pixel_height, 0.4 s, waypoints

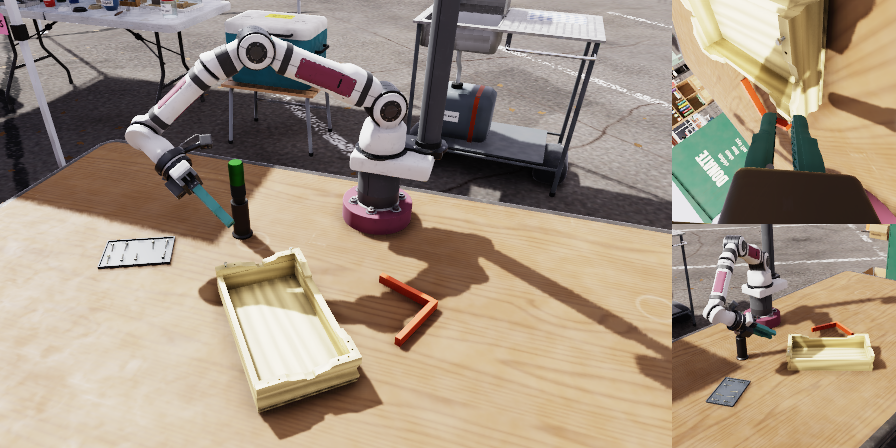R -205 563 838, 71 56 -43, -10 69 72, 12. Camera 688, 1 56 83, 100 -2 0

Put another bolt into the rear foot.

R192215117458475551500
